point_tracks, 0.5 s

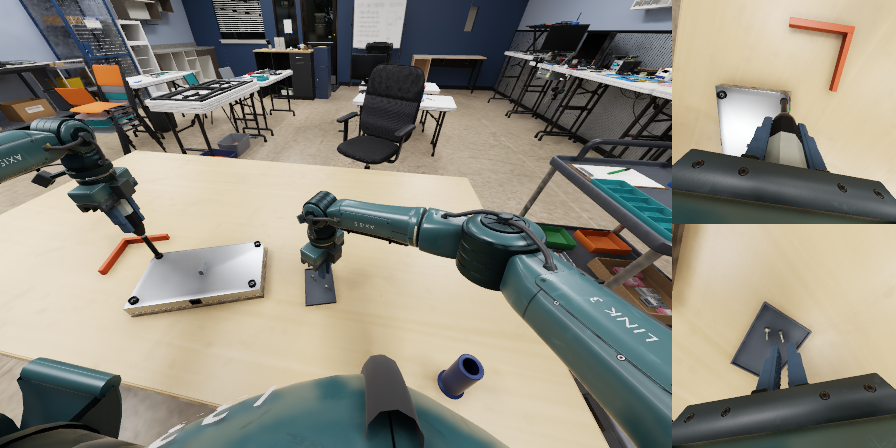R -31 127 599, 0 76 65, 60 -52 61, 10. L -499 -5 550, 0 76 66, -6 -65 75, 33. Base. Head 10 41. Camera 524, 0 -76 -65
0: (322.0, 238.6, 0.521)
1: (319.9, 274.3, 0.590)
2: (327.0, 267.0, 0.609)
10: (97.7, 177.7, 0.471)
11: (138.1, 214.4, 0.570)
12: (124.5, 228.4, 0.530)
base: (0.000, 0.000, 0.000)
head: (0.174, 0.715)

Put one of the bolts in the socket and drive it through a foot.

0: (321.8, 238.6, 0.522)
1: (319.8, 274.3, 0.591)
2: (326.9, 267.0, 0.609)
10: (99.5, 180.4, 0.475)
11: (135.5, 220.5, 0.562)
12: (130.5, 225.8, 0.547)
head: (0.171, 0.715)
